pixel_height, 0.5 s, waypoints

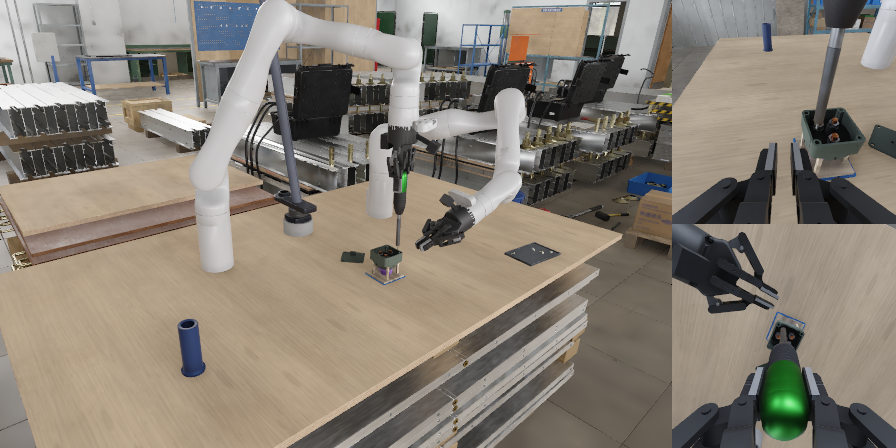R 171 365 1166, 2 100 0, -50 1 -86, 33. L 249 537 1165, -81 37 -46, -50 0 87, 12. Camera 645, 0 38 92, 100 -1 0

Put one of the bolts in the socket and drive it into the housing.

R399182274499500502490 L405233104500500500500
